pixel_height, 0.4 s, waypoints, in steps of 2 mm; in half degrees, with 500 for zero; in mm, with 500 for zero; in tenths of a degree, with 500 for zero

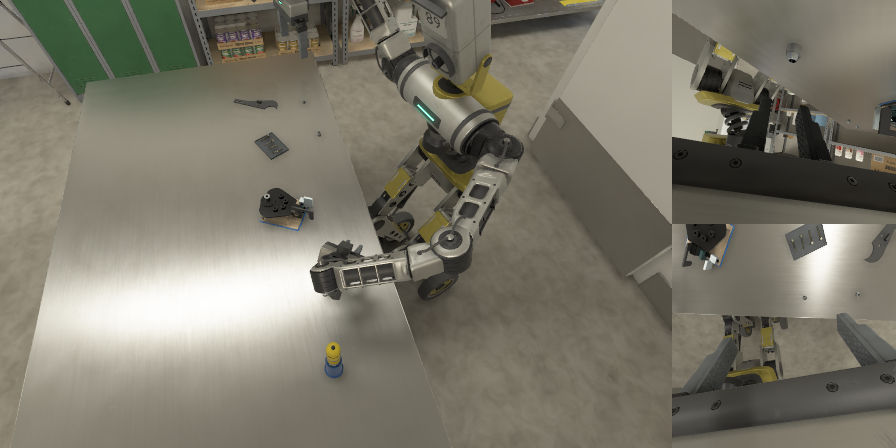R -116 561 957, 0 100 0, -48 0 88, 110. L 44 907 523, 35 59 73, -90 0 43, 28. Base. Camera 1743, 0 83 55, 100 0 0

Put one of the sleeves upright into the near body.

R293041591 L351256398511492496500 B500500500
